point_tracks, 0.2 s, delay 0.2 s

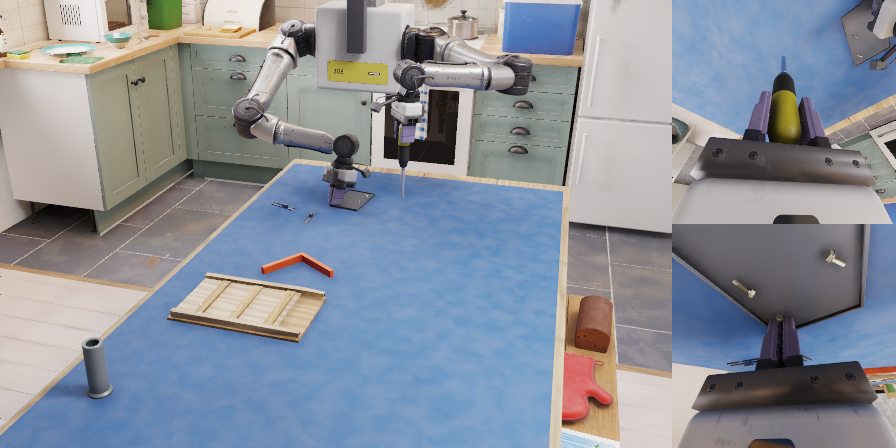R -3 -75 2265, -20 96 21, 71 29 -64, 4. L 192 -246 2038, -3 91 41, -31 -40 86, 32. Base. Camera 877, 0 -91 -41
0: (341.8, 161.5, 2.240)
1: (331.5, 198.0, 2.273)
2: (336.9, 200.1, 2.258)
10: (406.5, 93.1, 1.989)
11: (399.8, 132.7, 2.060)
12: (407.1, 138.1, 2.015)
base: (0.000, 0.000, 0.000)

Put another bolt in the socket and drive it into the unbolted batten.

0: (341.6, 160.1, 2.238)
1: (331.6, 196.8, 2.270)
2: (336.2, 198.6, 2.257)
10: (406.6, 92.8, 1.988)
11: (402.1, 134.0, 2.046)
12: (404.9, 136.0, 2.029)
